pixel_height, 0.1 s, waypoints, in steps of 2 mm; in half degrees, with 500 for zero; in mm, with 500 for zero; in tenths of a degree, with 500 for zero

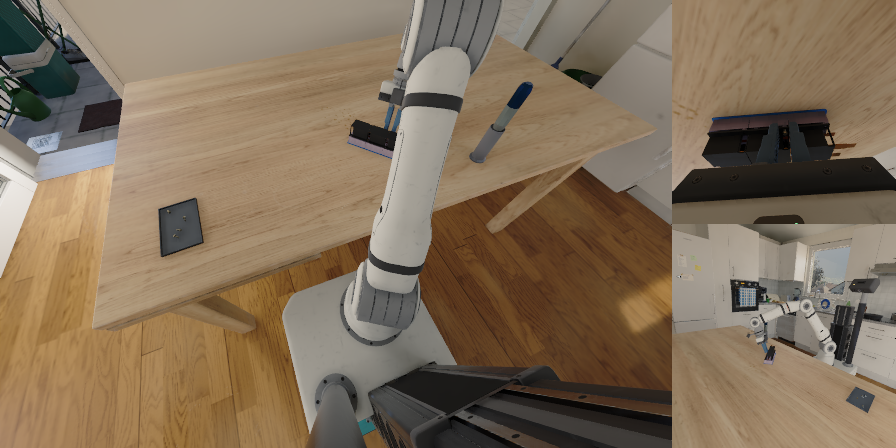R 167 464 617, -17 93 -34, 89 -1 -46, 13. Base. Camera 1271, 0 86 51, 100 0 0

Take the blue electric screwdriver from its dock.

R390126407501500500500 B500500500
